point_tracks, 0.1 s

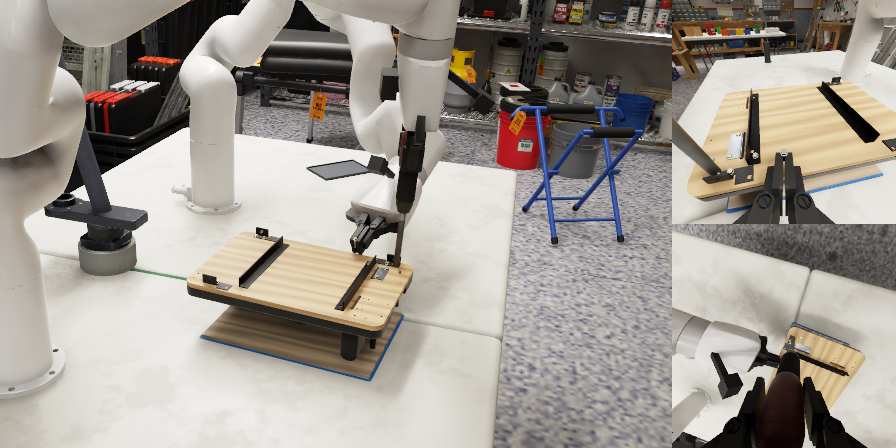R 112 -111 1042, -7 84 54, 0 54 -84, 38. L 44 23 1166, -48 67 -57, -86 -24 45, 2. Camera 610, 5 -91 -40
0: (420.7, 71.2, 0.977)
1: (408.4, 139.9, 1.066)
2: (412.0, 157.4, 1.017)
10: (392.7, 191.0, 1.234)
11: (355.7, 235.5, 1.171)
12: (367.3, 238.7, 1.161)

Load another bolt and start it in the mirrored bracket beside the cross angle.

0: (421.3, 74.7, 0.970)
1: (409.5, 147.8, 1.046)
2: (410.6, 154.3, 1.030)
10: (390.9, 193.9, 1.237)
11: (354.3, 238.9, 1.174)
12: (364.8, 242.0, 1.165)
